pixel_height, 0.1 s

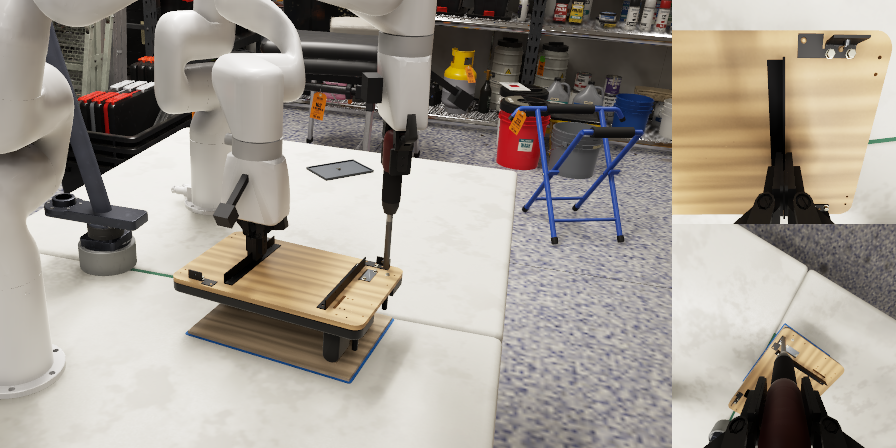R 106 320 991, 1 100 2, 22 2 -98, 34. L -101 487 1010, 0 100 0, -92 0 39, 1. Camera 610, 2 40 91, 100 -5 0

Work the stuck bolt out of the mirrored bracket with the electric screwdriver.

R393151290496499500466 L255243122500500500499
